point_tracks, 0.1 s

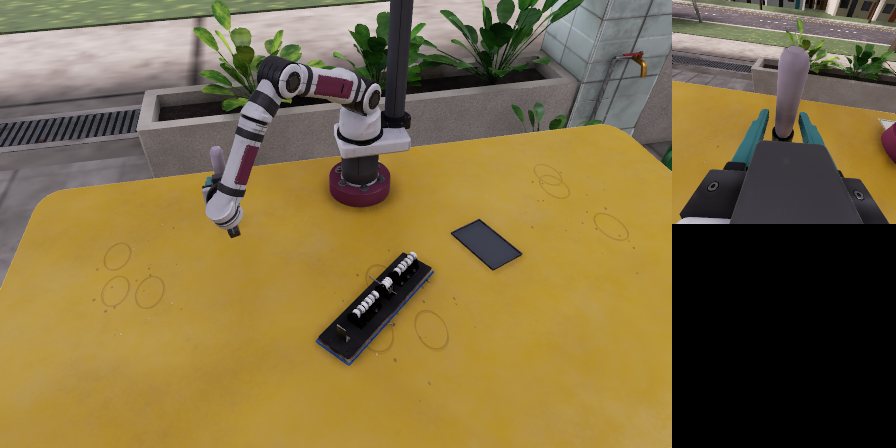R -280 -109 1183, -24 -35 91, 96 -20 18, 44. Camera 860, -2 -73 -68
0: (221.5, 192.4, 1.074)
1: (206.7, 180.6, 1.177)
2: (233.2, 175.8, 1.188)

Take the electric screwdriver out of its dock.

0: (221.1, 190.1, 1.080)
1: (206.5, 178.4, 1.183)
2: (232.8, 173.7, 1.195)
